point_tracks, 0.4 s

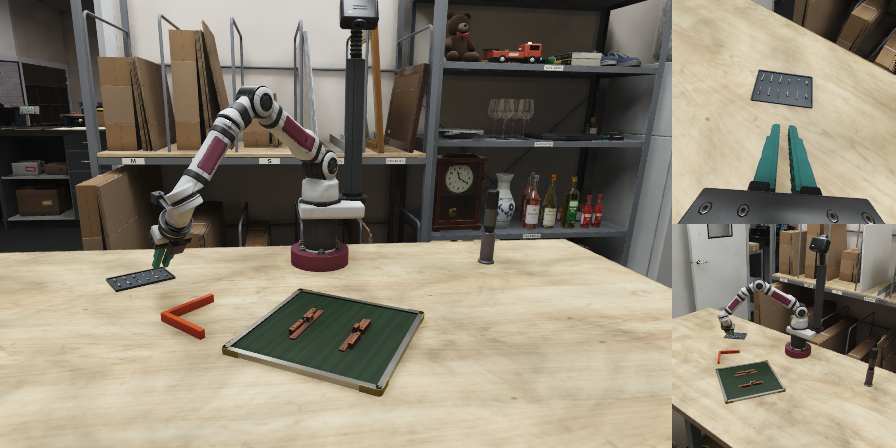R -414 93 1070, -45 59 67, 74 -17 65, 12. Camera 1212, 2 -97 -25
0: (170.7, 233.1, 0.989)
1: (153.3, 263.7, 1.059)
2: (166.6, 260.7, 1.080)

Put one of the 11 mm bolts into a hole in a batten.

0: (158.4, 234.9, 1.014)
1: (142.5, 262.0, 1.088)
2: (155.9, 259.4, 1.108)
